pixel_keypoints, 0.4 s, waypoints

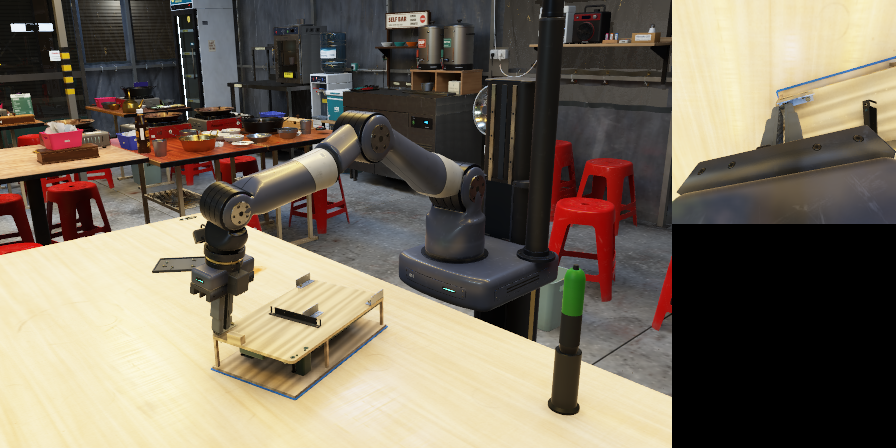R -205 176 1097, -11 92 37, 55 -26 80, 6. Base. Camera 1332, -3 -96 -29

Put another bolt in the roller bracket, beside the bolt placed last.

R388563502382655504389649500 B500500500
